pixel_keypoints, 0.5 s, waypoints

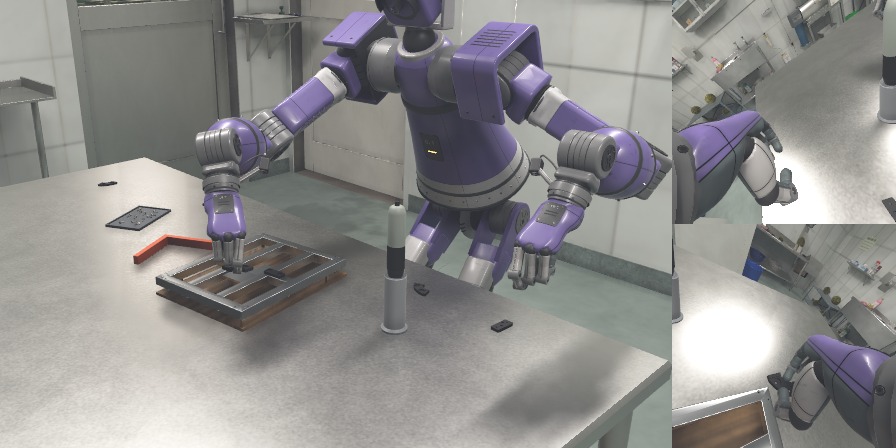R -175 82 1280, 2 93 36, 16 35 -92, 5, tips 17 32 107, 18 59 109, 6 45 63, -10 43 56. L 302 98 1131, 0 93 36, 69 -26 67, 16, tips 17 -25 106, 17 -69 107, 7 -43 74, -10 -40 66. Base. Camera 636, -1 -94 -35

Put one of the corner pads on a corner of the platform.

R396472501400565499400571502t502506496i501493496m500500500r500500501 L699483500698586502686598499t500501501i500500500m500500500r500500500 B502509500
